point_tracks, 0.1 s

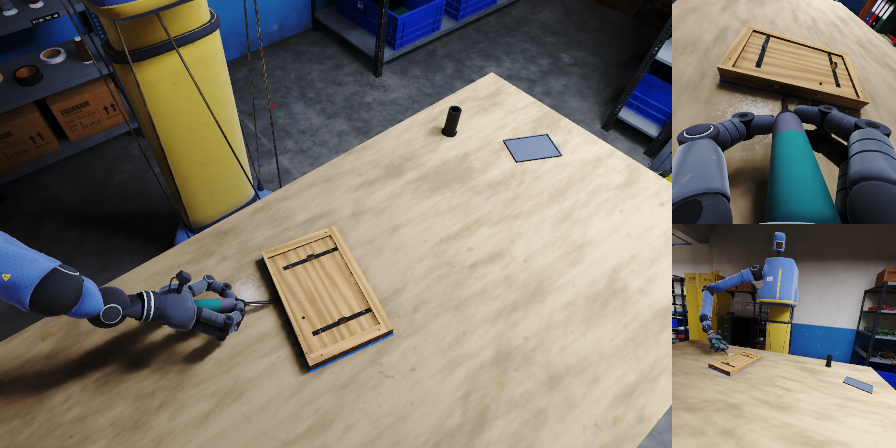R -218 178 992, 78 9 61, 45 60 -66, 18, tips 0 -21 157, 15 20 159, -15 20 158. Base. Camera 954, 1 -60 -80
0: (183.2, 304.4, 0.918)
1: (234.3, 297.1, 1.004)
2: (239.5, 309.4, 0.979)
3: (0.000, -0.021, 0.157)
4: (0.015, 0.020, 0.159)
5: (-0.015, 0.020, 0.158)
base: (0.000, 0.000, 0.000)

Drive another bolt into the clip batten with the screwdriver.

0: (184.9, 303.6, 0.918)
1: (236.8, 298.9, 1.000)
2: (239.9, 306.3, 0.985)
3: (0.000, -0.008, 0.149)
4: (0.015, 0.010, 0.154)
5: (-0.015, 0.007, 0.150)
